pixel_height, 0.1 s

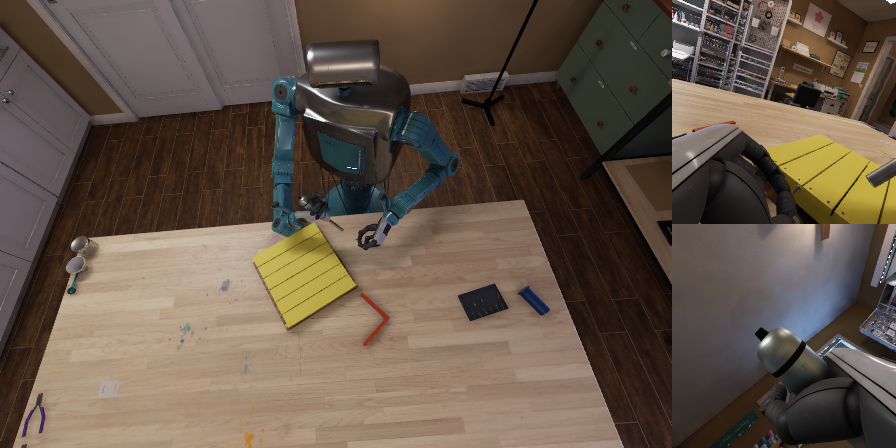R -86 876 560, 66 -38 65, 46 -48 -75, 0, tips 35 63 103, 20 36 69, 5 36 69. L 17 1067 468, -88 48 -7, -4 8 100, 0, tips 18 -41 106, 20 -54 107, 6 -45 63. Base. Camera 1157, -5 89 45, 100 6 0

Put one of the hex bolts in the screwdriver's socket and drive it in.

R325193281499500500500t499501499i501508487m501510488 L350237097494510505501t500496499i500503498m500500500 B500500500
